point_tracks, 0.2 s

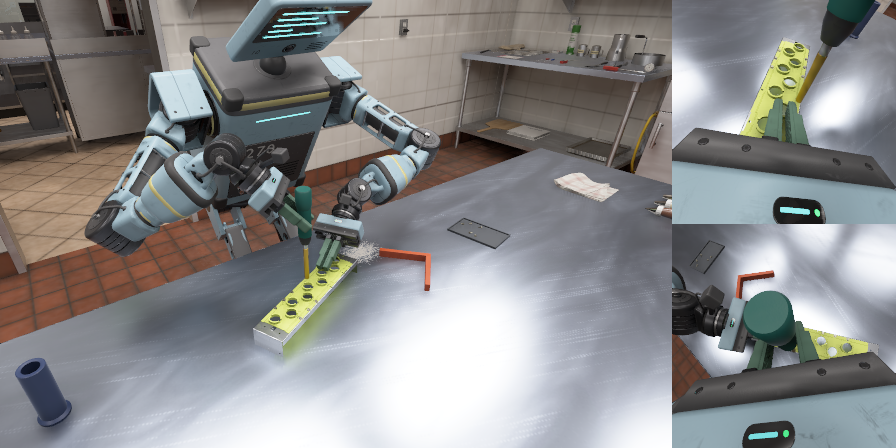R -63 -6 839, 72 62 31, -6 50 -86, 29. L -28 92 924, -36 80 -49, -92 -19 35, 7. Base. Camera 601, 0 -87 -49
0: (260.0, 182.8, 0.801)
1: (306.3, 214.6, 0.860)
2: (303.4, 226.2, 0.817)
10: (341.1, 221.5, 0.983)
11: (317.7, 261.7, 0.929)
12: (328.2, 264.4, 0.920)
base: (0.000, 0.000, 0.000)

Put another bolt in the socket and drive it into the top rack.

0: (260.2, 180.2, 0.798)
1: (305.6, 215.8, 0.844)
2: (304.5, 220.5, 0.826)
10: (341.0, 222.6, 0.985)
11: (317.4, 263.1, 0.933)
12: (328.6, 266.0, 0.923)
